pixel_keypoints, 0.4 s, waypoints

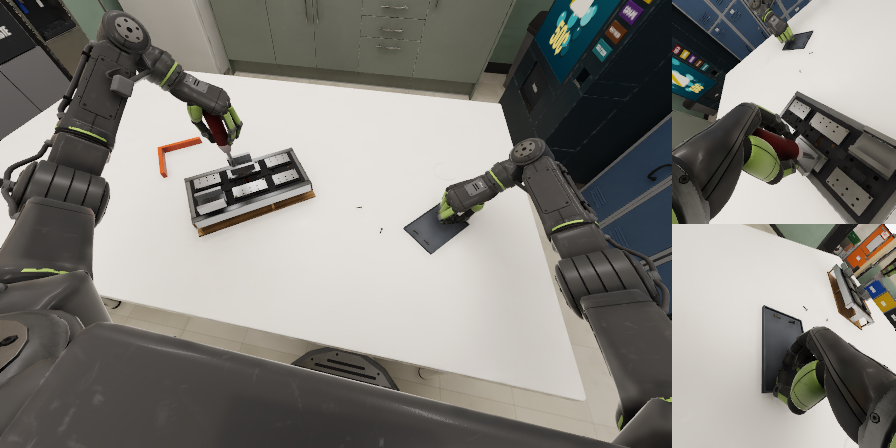R 307 -5 680, -6 57 82, -98 13 -16, 1, tips 18 35 106, 18 59 108, 6 44 74, -10 40 66, -21 39 60. L -266 -203 602, -2 55 84, -100 3 -4, 25, tips 15 -22 124, 24 -61 125, 6 -62 125, -10 -43 56, -22 -42 51. Base. Head 12 56. Camera 560, 0 -56 -83

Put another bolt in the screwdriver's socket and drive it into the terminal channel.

R634444486618489489607491489t500498500i501500500m500500500r500500500l500500500 L367299510382374509394373508t503471491i497515494m499512495r500500500l501501501 B500499500 E503500
